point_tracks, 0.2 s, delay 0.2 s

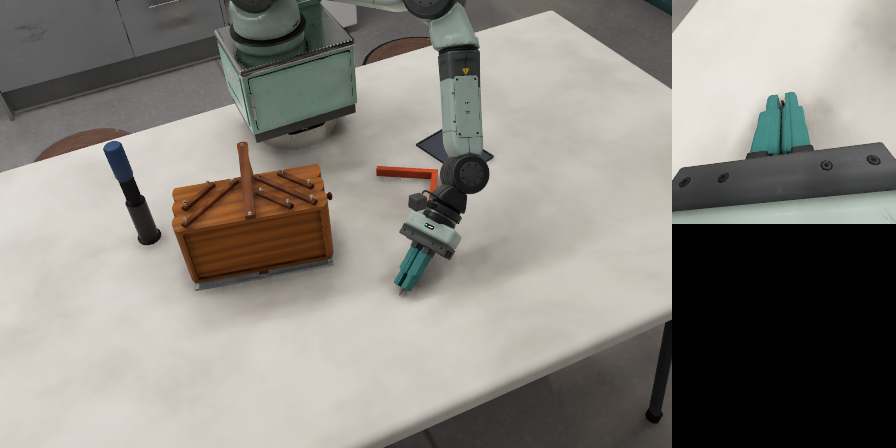R 125 105 1162, -48 87 -1, -76 -41 50, 6. Camera 920, -8 -71 -70
0: (435.9, 222.9, 1.164)
1: (409.8, 284.0, 1.156)
2: (398.2, 277.5, 1.168)

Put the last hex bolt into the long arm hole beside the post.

0: (433.8, 205.9, 1.126)
1: (399.6, 265.1, 1.135)
2: (391.9, 259.0, 1.147)
